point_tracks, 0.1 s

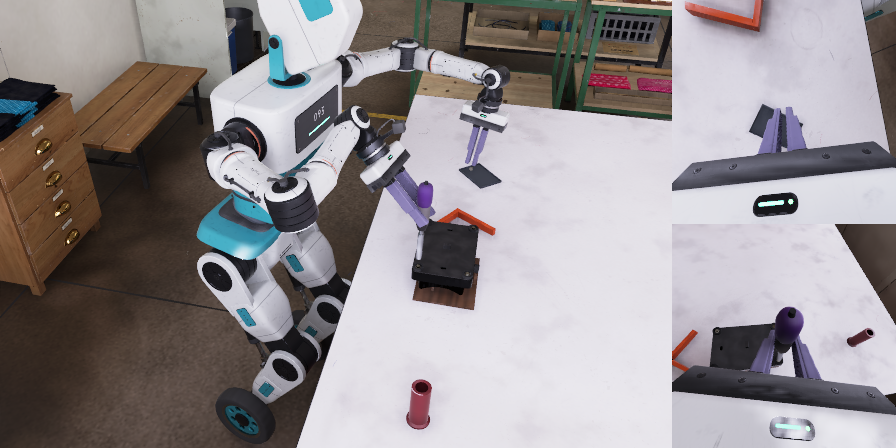R 195 -18 1454, 62 76 16, -48 54 -70, 29. L 403 -190 1964, -15 83 54, -88 -36 31, 9. Base. Camera 1883, 0 -79 -61
0: (390.5, 172.6, 1.435)
1: (428.1, 209.2, 1.472)
2: (419.5, 220.9, 1.437)
10: (481.7, 122.2, 1.898)
11: (466.3, 157.3, 1.968)
12: (475.4, 160.5, 1.959)
base: (0.000, 0.000, 0.000)

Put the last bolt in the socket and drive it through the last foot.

0: (390.4, 172.3, 1.435)
1: (425.6, 212.3, 1.461)
2: (422.0, 217.2, 1.447)
10: (481.4, 121.5, 1.932)
11: (467.5, 154.1, 2.013)
12: (476.7, 157.2, 2.004)
